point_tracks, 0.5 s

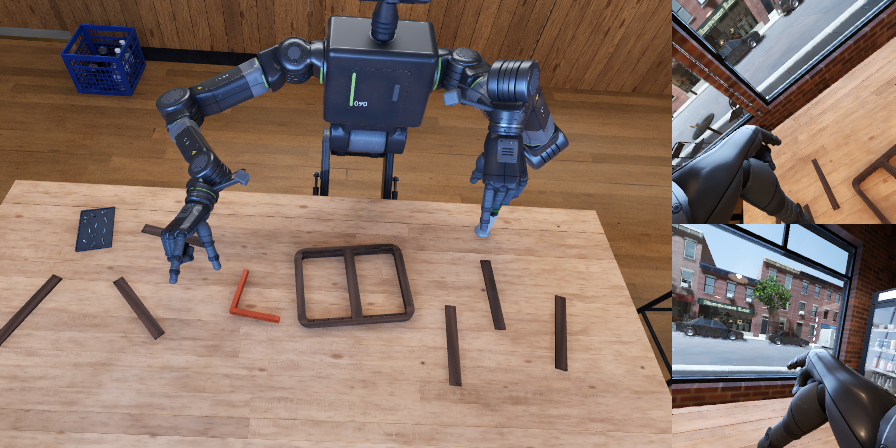R -276 93 914, 16 99 7, -47 13 -87, 72, tips 15 -12 123, 15 105 124, 6 44 75, -10 40 66, -21 39 60. L 272 -42 876, -6 60 79, 2 -79 61, 72, tips 15 12 123, 15 -106 124, 6 -43 75, -10 -40 66, -21 -39 60. Base. Camera 1881, 6 -61 -79
0: (184.1, 210.1, 0.906)
1: (211.3, 265.2, 0.954)
2: (177.2, 275.5, 0.873)
3: (0.015, -0.012, 0.123)
4: (0.015, 0.105, 0.124)
5: (0.006, 0.044, 0.075)
6: (-0.010, 0.040, 0.066)
7: (-0.021, 0.039, 0.060)
10: (500.3, 154.9, 0.781)
11: (474.6, 182.7, 0.904)
12: (482.7, 219.8, 0.849)
13: (0.015, 0.012, 0.123)
14: (0.015, -0.106, 0.124)
15: (0.006, -0.043, 0.075)
16: (-0.010, -0.040, 0.066)
17: (-0.021, -0.039, 0.060)
base: (0.000, 0.000, 0.000)

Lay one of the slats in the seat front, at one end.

0: (116.3, 219.7, 1.011)
1: (143.8, 267.1, 1.069)
2: (100.0, 269.6, 1.044)
4: (0.015, 0.106, 0.124)
5: (0.006, 0.044, 0.074)
10: (500.1, 154.7, 0.781)
11: (474.4, 182.6, 0.904)
12: (482.4, 219.6, 0.848)
14: (0.016, -0.106, 0.124)
16: (-0.010, -0.040, 0.067)
